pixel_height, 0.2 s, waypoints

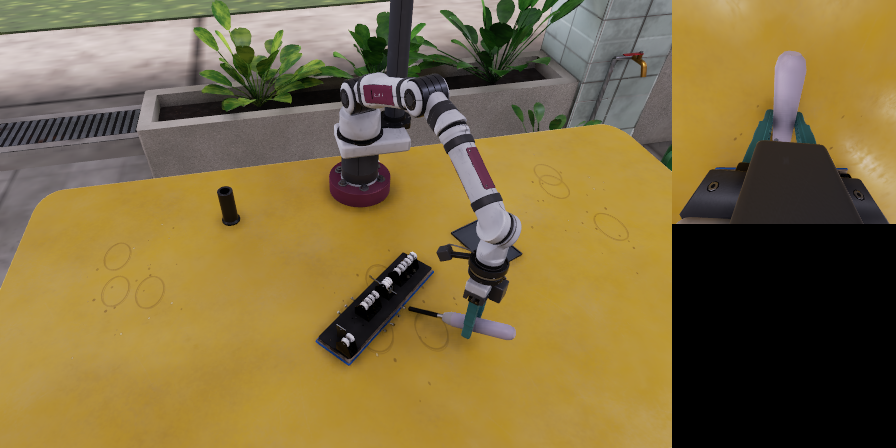R 251 809 570, -5 99 -11, -59 -12 -80, 29. Camera 860, -2 68 73, 100 2 0

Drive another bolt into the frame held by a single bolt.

R467325047500500500471
